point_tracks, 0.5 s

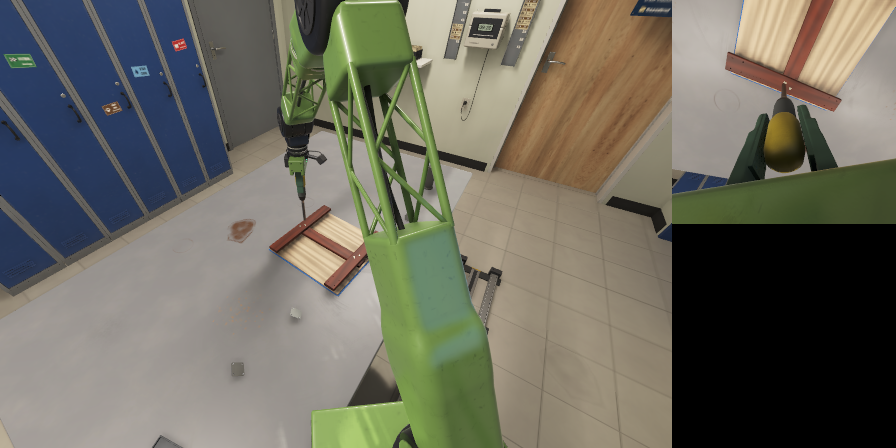R -122 -124 955, 0 75 67, -2 67 -75, 34. Base. Head -5 42. Camera 748, 0 -74 -67
0: (297.6, 157.1, 0.875)
1: (301.4, 183.6, 0.975)
2: (299.7, 192.3, 0.934)
base: (0.000, 0.000, 0.000)
head: (-0.089, 0.733)

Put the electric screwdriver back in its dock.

0: (327.7, 142.4, 0.898)
1: (329.1, 170.8, 0.993)
2: (327.4, 176.8, 0.962)
head: (-0.086, 0.734)
